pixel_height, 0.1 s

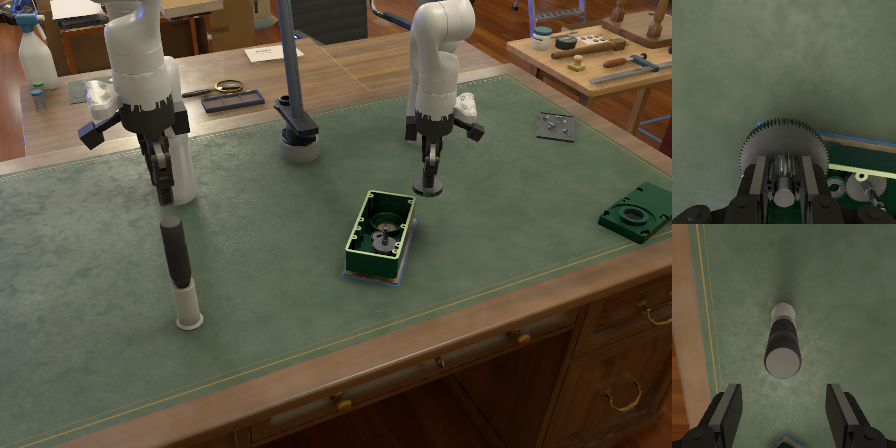R -267 527 805, 0 100 0, -40 0 91, 54. L 189 683 1078, 1 100 1, -9 1 -100, 19. Camera 829, 0 60 80, 100 0 0

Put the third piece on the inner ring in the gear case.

R160181302 L406179147499510501481
